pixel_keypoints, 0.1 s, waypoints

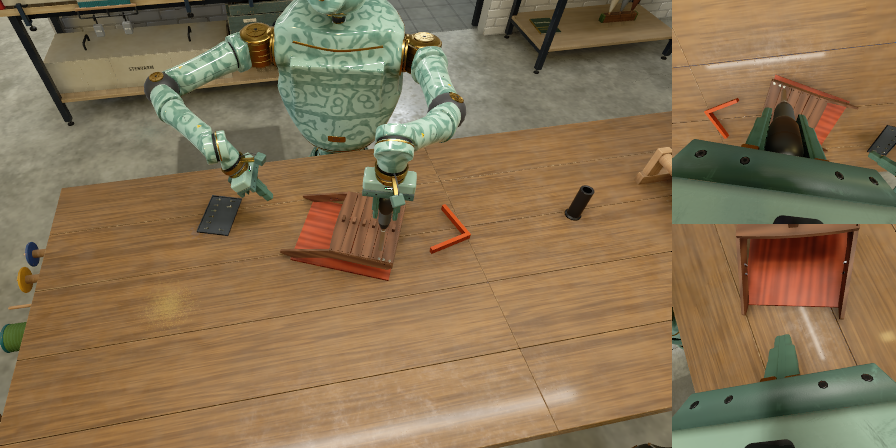R -190 -80 1299, 52 53 67, 2 78 -63, 0. L 114 -25 1079, -1 64 77, -99 -11 9, 34. Base. Camera 1068, 0 -64 -77

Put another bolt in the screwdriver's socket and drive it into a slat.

R391410512416446517414458514 L553427500543482498553483501 B500500500
